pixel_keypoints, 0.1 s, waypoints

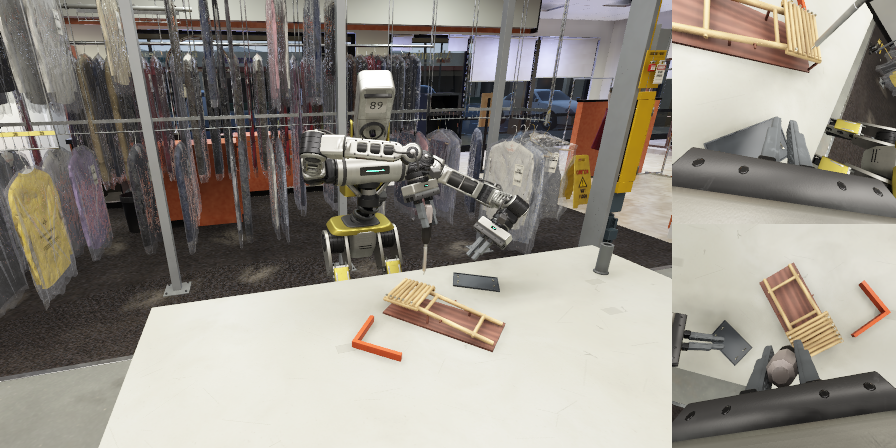R 275 -5 1092, 27 96 3, -78 23 -58, 27. L 450 101 1220, -65 76 8, -58 -56 59, 10. Base. Camera 630, -2 -94 -34

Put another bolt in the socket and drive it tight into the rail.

R578444497591502491586505506 L661504510646552524655555532 B500500500
